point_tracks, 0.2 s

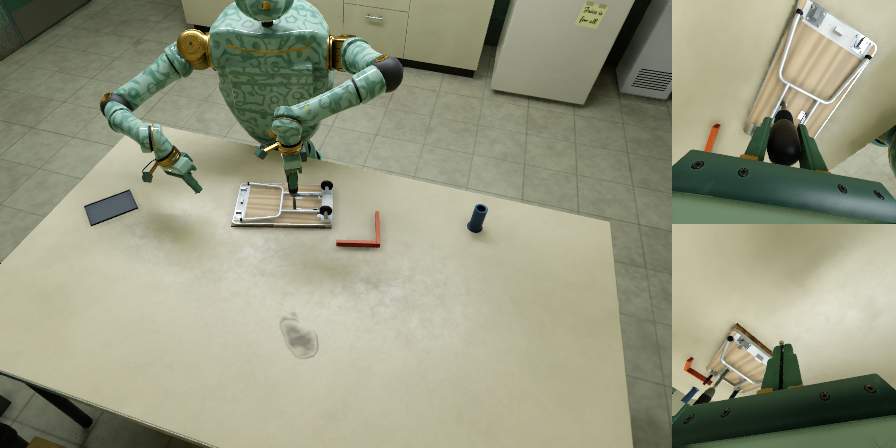R -432 -111 1421, 40 61 68, -75 -21 63, 2. L -131 -131 1356, -2 65 76, -22 -74 63, 34. Base. Camera 1854, 1 -65 -76
0: (171.1, 159.9, 1.339)
1: (197.9, 187.7, 1.414)
2: (194.0, 186.6, 1.428)
10: (288.8, 147.6, 1.265)
11: (289.6, 172.9, 1.373)
12: (292.4, 185.3, 1.339)
base: (0.000, 0.000, 0.000)

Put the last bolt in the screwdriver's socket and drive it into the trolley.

0: (175.8, 159.8, 1.341)
1: (203.4, 187.1, 1.415)
2: (198.6, 186.9, 1.428)
10: (289.2, 148.8, 1.268)
11: (290.2, 175.1, 1.373)
12: (292.5, 185.3, 1.345)
